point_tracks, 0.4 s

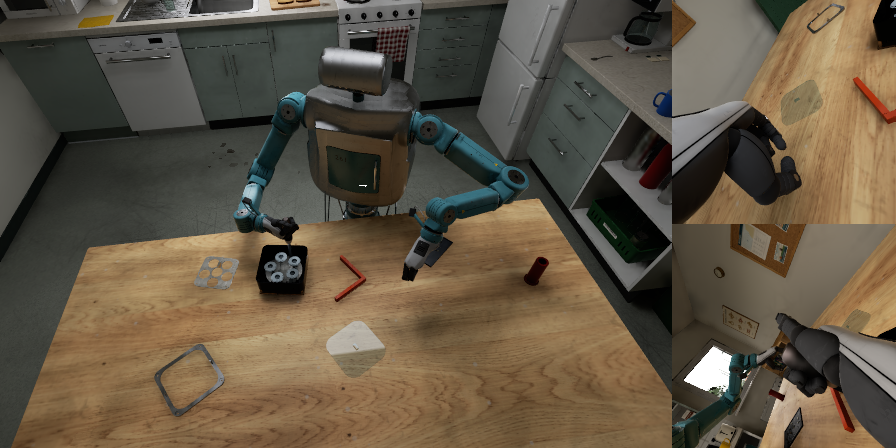R -108 -18 1259, 92 -40 -5, 31 76 -57, 0, tips 67 95 79, 21 30 70, 5 31 60. L 232 154 1195, 2 67 75, 56 -63 54, 5, tips 18 -33 106, 18 -62 108, 6 -43 74. Base. Camera 1902, -3 -67 -75
0: (268.1, 232.2, 1.265)
1: (300.9, 215.1, 1.265)
2: (302.5, 219.7, 1.254)
3: (0.067, 0.095, 0.079)
4: (0.021, 0.030, 0.070)
5: (0.005, 0.031, 0.060)
10: (415.7, 249.1, 1.105)
11: (412.2, 270.3, 1.202)
12: (408.6, 276.0, 1.188)
13: (0.018, -0.033, 0.106)
14: (0.018, -0.062, 0.108)
15: (0.006, -0.043, 0.074)
base: (0.000, 0.000, 0.000)

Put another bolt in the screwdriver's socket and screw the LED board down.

0: (267.4, 231.7, 1.262)
1: (300.1, 214.3, 1.261)
2: (301.7, 219.0, 1.250)
3: (0.065, 0.096, 0.080)
4: (0.021, 0.032, 0.065)
5: (0.005, 0.035, 0.057)
10: (415.6, 249.3, 1.105)
11: (412.2, 270.4, 1.202)
12: (408.5, 276.1, 1.188)
13: (0.018, -0.032, 0.106)
14: (0.018, -0.061, 0.108)
15: (0.006, -0.044, 0.074)
